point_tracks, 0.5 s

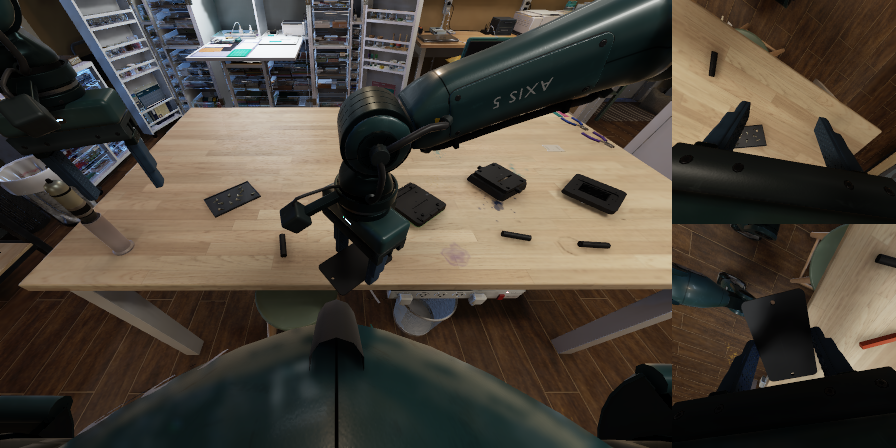R 32 56 370, -1 67 74, -61 -59 53, 61. L -319 -60 356, 0 67 75, -94 25 -23, 77. Base. Head 0 48. Camera 1266, 0 -67 -74
0: (362.5, 202.4, 0.281)
1: (373.5, 277.3, 0.349)
2: (339.4, 242.2, 0.392)
10: (51.7, 98.6, 0.267)
11: (84.4, 190.2, 0.345)
12: (158.6, 176.3, 0.367)
base: (0.000, 0.000, 0.000)
head: (0.002, 0.839)

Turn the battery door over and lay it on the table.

0: (362.1, 202.4, 0.281)
1: (370.9, 274.9, 0.351)
2: (341.0, 244.1, 0.389)
10: (51.4, 98.8, 0.267)
11: (84.3, 190.3, 0.345)
12: (158.4, 176.4, 0.368)
base: (0.000, -0.078, -0.001)
head: (0.003, 0.839)
